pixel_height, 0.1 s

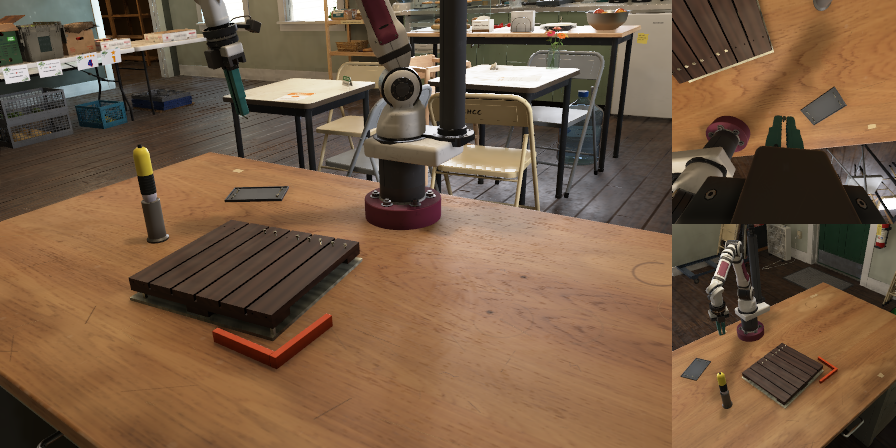R -217 245 1256, 13 99 10, -61 0 79, 6. Camera 506, -3 38 92, 100 7 0

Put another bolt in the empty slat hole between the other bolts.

R239112265492517509494
